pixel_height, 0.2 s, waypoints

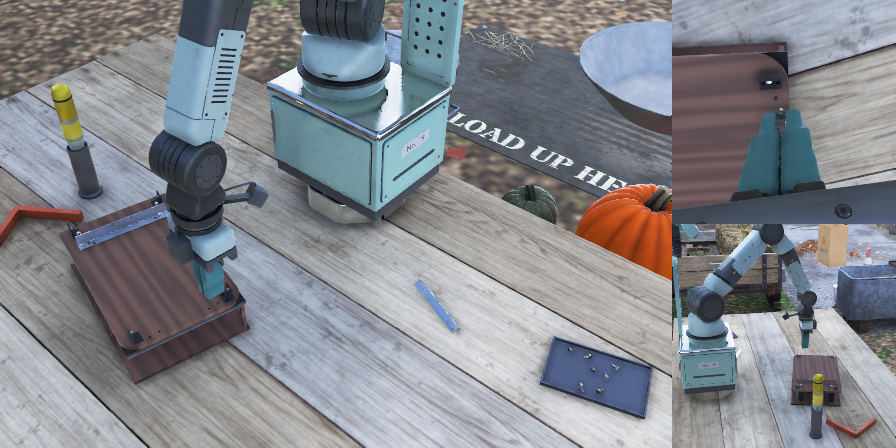R -191 745 723, 0 100 0, 66 0 -75, 6. Camera 871, -1 66 75, 100 1 0

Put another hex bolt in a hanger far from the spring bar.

R214289111500500500494
